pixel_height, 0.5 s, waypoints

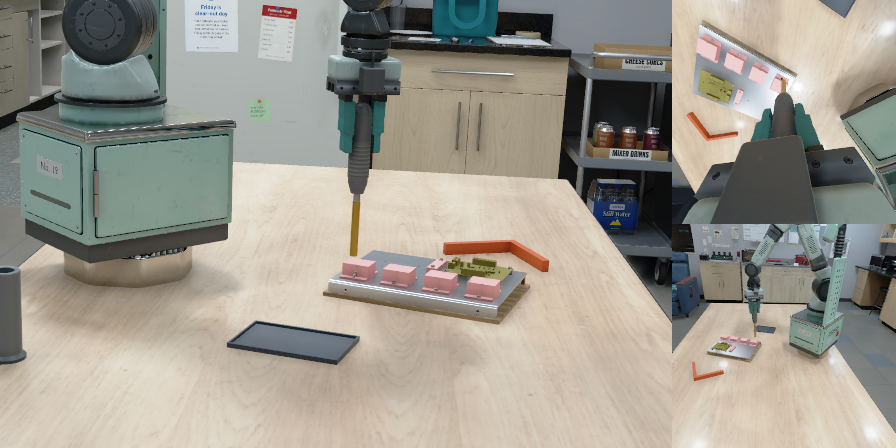R 46 274 1580, -1 100 1, -96 0 -29, 31. Camera 502, 1 24 97, 100 -4 0

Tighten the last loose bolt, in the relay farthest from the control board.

R359142229500500499469
